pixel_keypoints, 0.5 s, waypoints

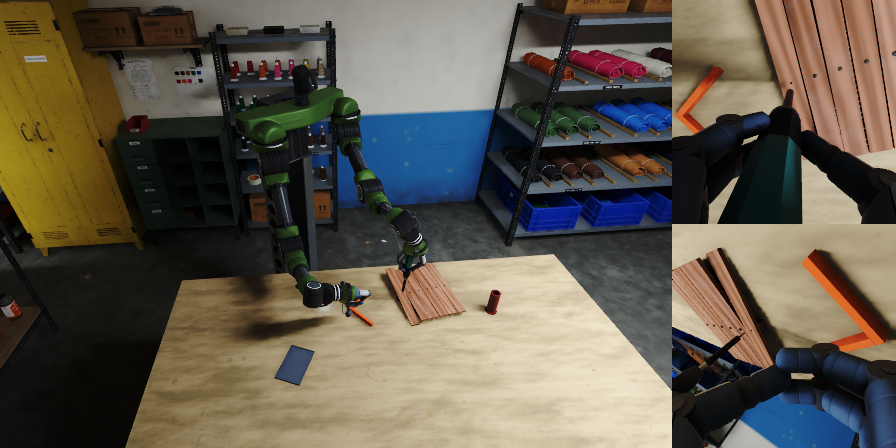R 103 294 1520, 56 33 75, -81 41 42, 0, tips 0 -4 129, 12 4 130, -12 3 130. L 289 174 1561, -11 74 67, 99 17 -3, 18, tips 0 17 144, 12 -18 147, -12 -19 147. Base. Camera 2000, -1 -82 -57

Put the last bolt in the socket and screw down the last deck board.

R509602500529609498522614502t500500499i500499500m500500500 L578532505574565505567563505t500477489i500521492m500520491 B500500500
